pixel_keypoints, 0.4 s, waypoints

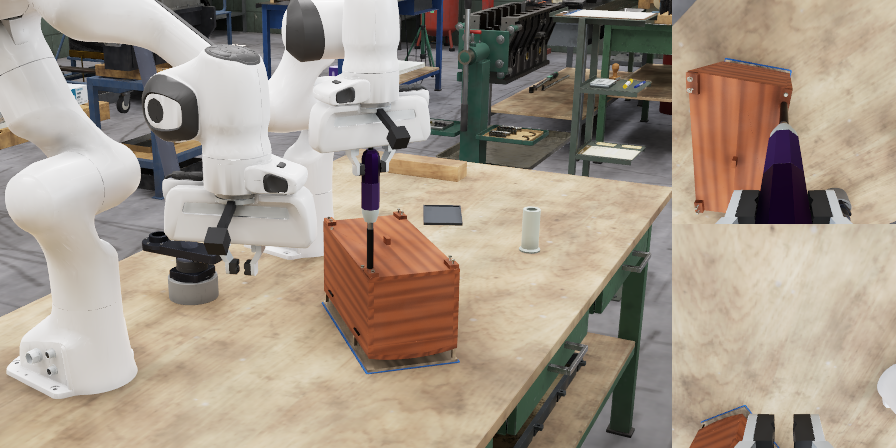R -125 55 1288, 1 95 32, -98 -6 19, 11. L 55 -93 1551, 1 95 32, -91 14 -39, 29. Camera 757, -1 -95 -32

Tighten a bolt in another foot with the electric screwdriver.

L533307501523420503544416500
